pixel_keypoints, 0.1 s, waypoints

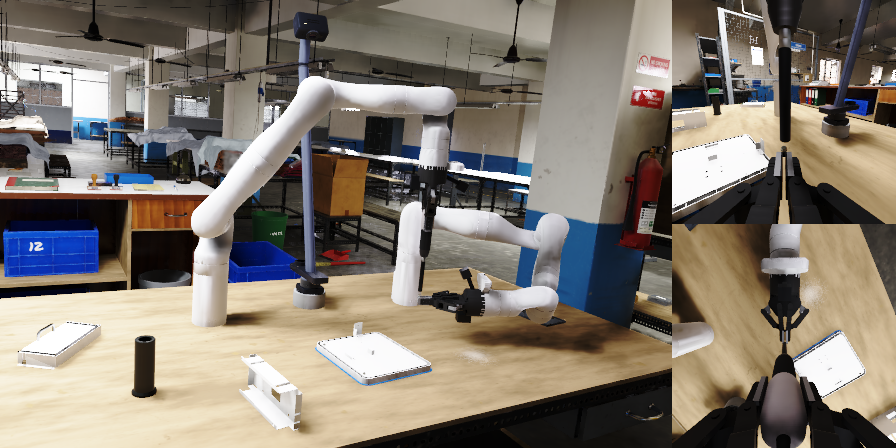R 242 -8 1436, -7 98 19, -4 18 -98, 34. L 247 208 1473, -100 -3 3, 3 -17 98, 3. Camera 551, 8 -98 -18

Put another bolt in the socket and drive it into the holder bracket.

R594429497589495486590498510 L633615500589610503590615497
